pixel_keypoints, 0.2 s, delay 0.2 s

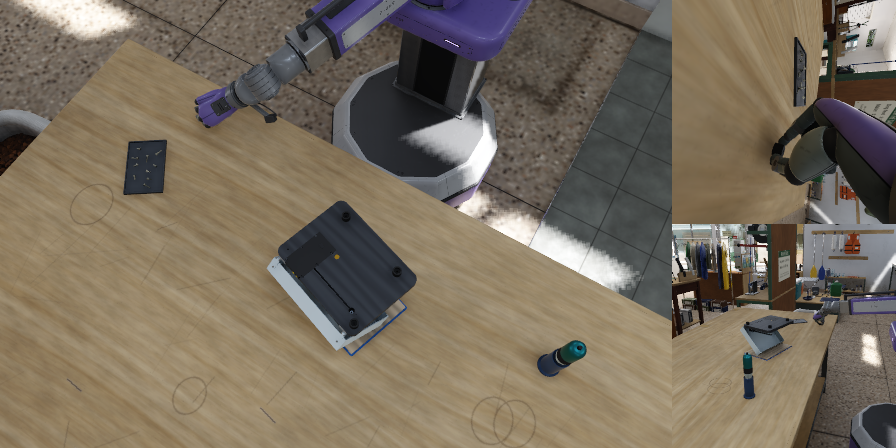R -322 -277 1517, -38 -16 91, -78 58 -23, 0, tips 15 35 122, 15 64 122, 7 34 79, -8 30 71, -17 31 63. Base. Camera 1300, -2 -39 -92

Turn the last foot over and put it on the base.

R373314495376333500369339500t500504499i500496499m500500500r500500499l501500500 B500500500
